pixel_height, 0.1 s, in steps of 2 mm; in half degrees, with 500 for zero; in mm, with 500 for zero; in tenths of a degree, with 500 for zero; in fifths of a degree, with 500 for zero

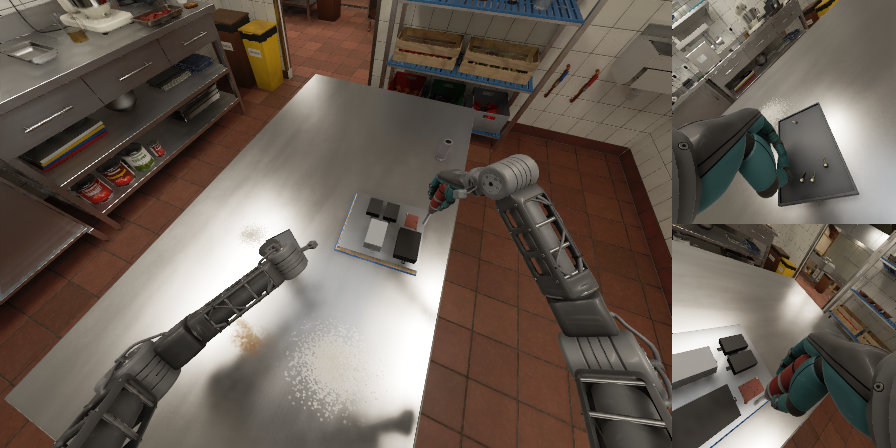R 298 525 403, -1 100 -3, -20 3 98, 27, tips 15 24 124, 23 65 125, 6 66 125, -10 43 55. L -187 701 294, -3 100 1, 73 3 -69, 0, tips 17 -40 106, 19 -53 108, 7 -44 68, -10 -41 61. Base. Head 0 58. Camera 1476, 0 85 52, 100 0 0

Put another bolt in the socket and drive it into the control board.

R437199476500500500485t502531489i498485495m500485493r500500500 L279261388499519500500t500499499i500502499m500500500r500500500
